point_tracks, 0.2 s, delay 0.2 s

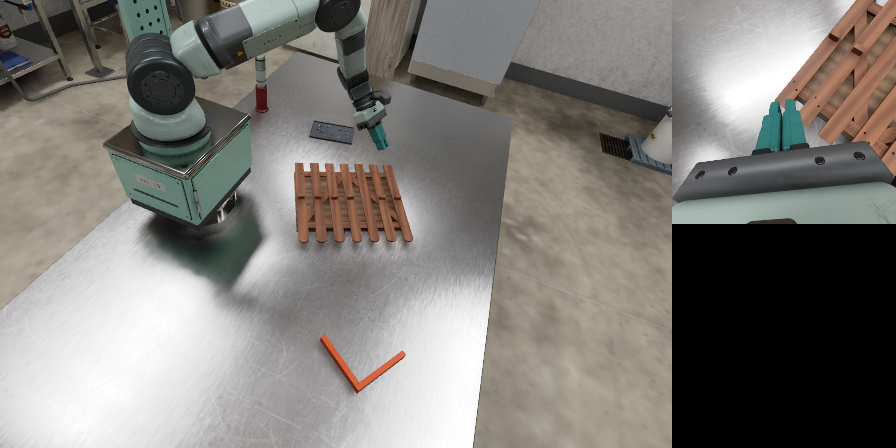R 143 -244 1142, 42 83 37, -59 56 -58, 6. Camera 773, 12 -65 -75
0: (366.0, 107.2, 1.097)
1: (383.5, 142.0, 1.149)
2: (379.1, 145.7, 1.134)

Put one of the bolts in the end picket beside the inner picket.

0: (367.9, 114.1, 1.120)
1: (388.7, 148.3, 1.137)
2: (384.4, 150.6, 1.126)
